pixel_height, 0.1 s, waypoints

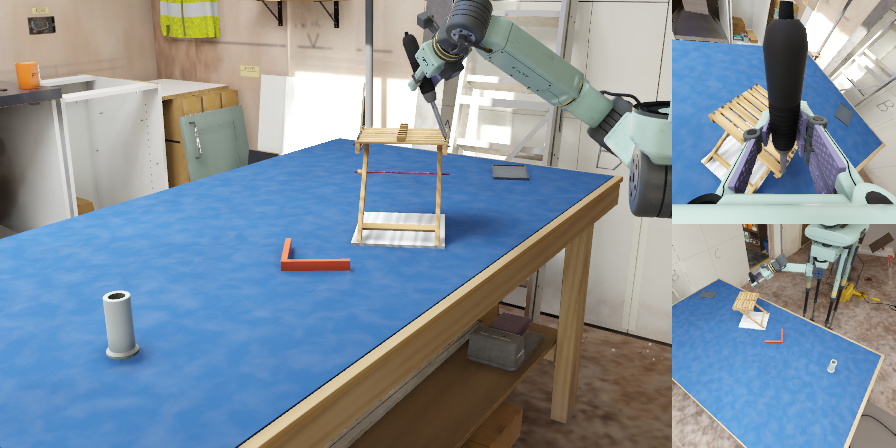R 173 199 1513, -22 52 83, 85 -31 42, 28. Base. Camera 529, 0 32 95, 100 1 0

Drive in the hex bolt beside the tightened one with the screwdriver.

R429073341503499514473 B500500500
